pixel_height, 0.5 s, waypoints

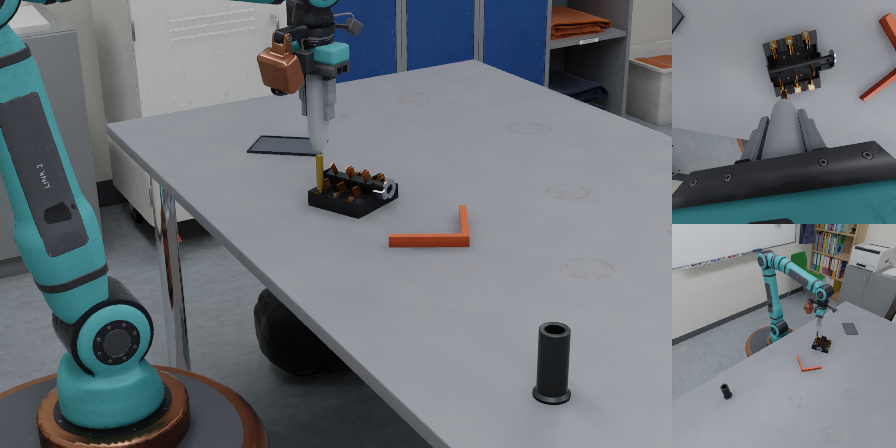R -51 584 1852, 0 100 0, 79 1 -61, 38. Base. Camera 764, -1 40 92, 100 3 0

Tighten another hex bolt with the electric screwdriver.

R317115170501500501462 B500500500
